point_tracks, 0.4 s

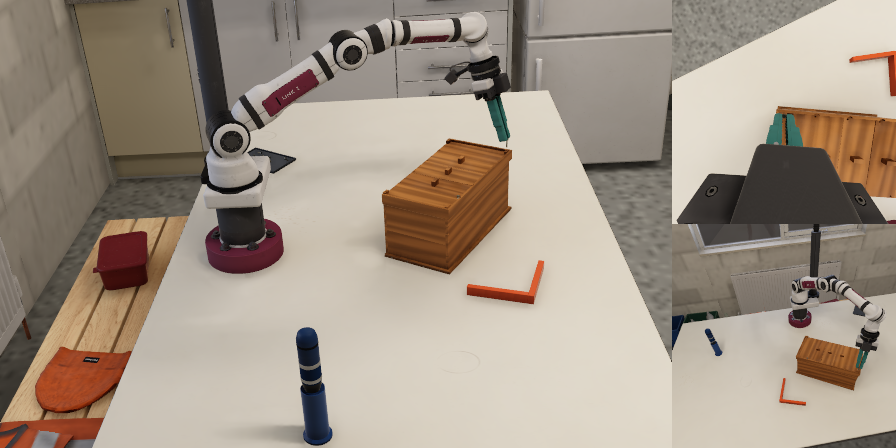R 372 -198 1884, 33 89 31, -56 45 -70, 5. Camera 975, -8 -87 -49
0: (488.0, 82.6, 1.847)
1: (505.0, 131.6, 1.893)
2: (500.3, 135.7, 1.875)

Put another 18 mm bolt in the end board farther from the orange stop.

0: (487.5, 85.0, 1.850)
1: (504.4, 134.1, 1.895)
2: (500.6, 137.5, 1.880)
